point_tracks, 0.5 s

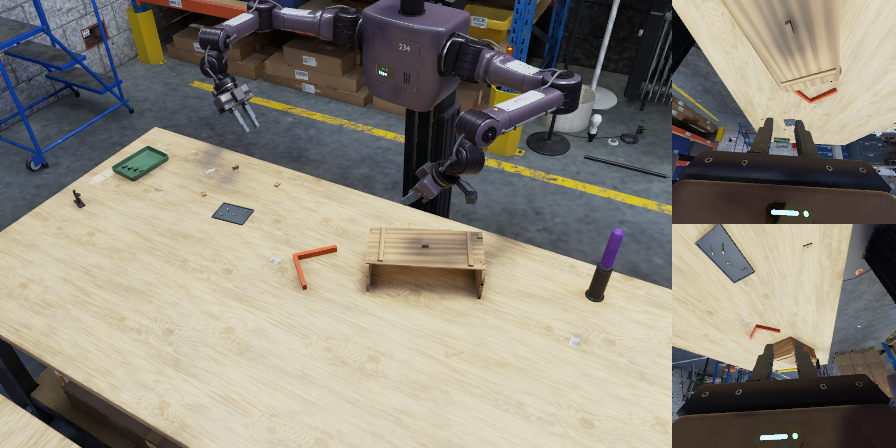R -261 -297 1771, 50 85 15, 68 -50 53, 29. L 190 -70 1485, -51 37 78, -55 55 -62, 30. Base. Camera 1189, -4 -76 -65
0: (228.4, 90.8, 1.752)
1: (243.2, 128.9, 1.758)
2: (255.4, 122.3, 1.784)
10: (439.6, 175.6, 1.391)
11: (404.4, 201.0, 1.469)
12: (413.7, 190.7, 1.500)
base: (0.000, 0.000, 0.000)

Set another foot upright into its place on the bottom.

0: (230.1, 90.5, 1.748)
1: (244.8, 128.8, 1.754)
2: (257.0, 122.2, 1.780)
10: (442.3, 176.9, 1.390)
11: (406.7, 202.1, 1.467)
12: (415.9, 191.8, 1.499)
base: (0.003, -0.040, -0.041)
